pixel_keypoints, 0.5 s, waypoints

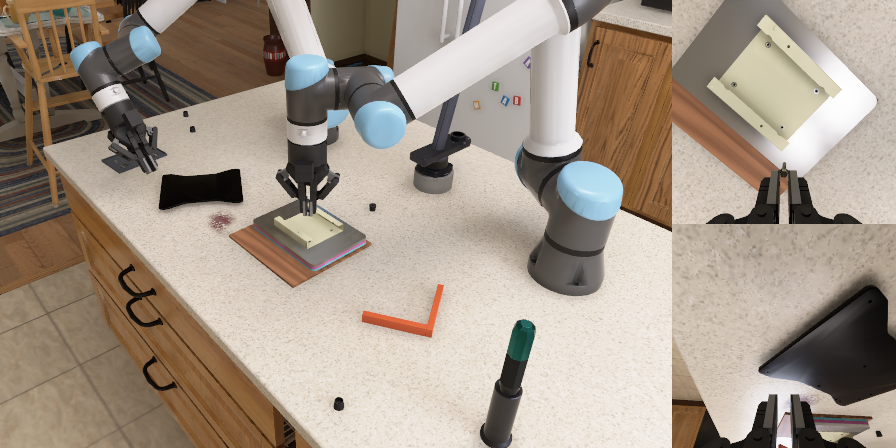R -454 -148 1380, 45 88 16, 63 -44 64, 10. L -56 -41 1165, -1 82 57, 100 7 -7, 6. Camera 761, 1 -82 -57

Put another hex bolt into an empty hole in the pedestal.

R268308558278380575291373575 L484388535488466530480462536
